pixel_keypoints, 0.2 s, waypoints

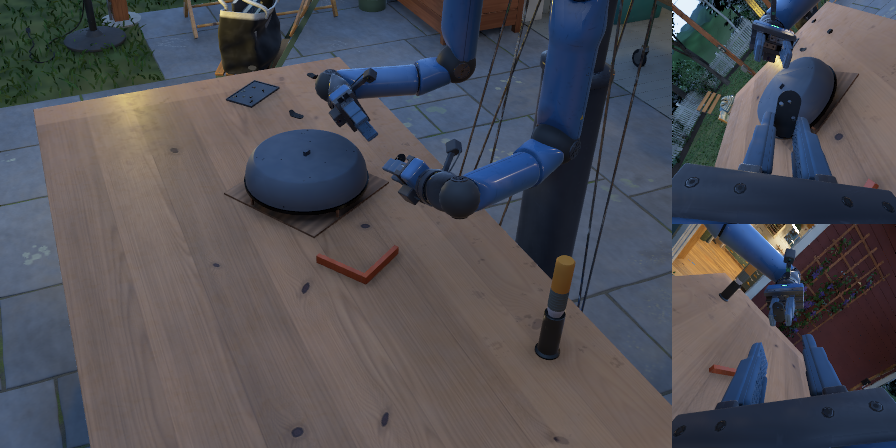R 66 -216 1755, 36 55 -76, -48 -59 -65, 40. L 122 -111 1635, -47 -28 83, 60 59 54, 22. Base. Camera 1855, -1 -81 -59

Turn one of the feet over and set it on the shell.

R509320500534368500522341500 L572434524547411520540396523
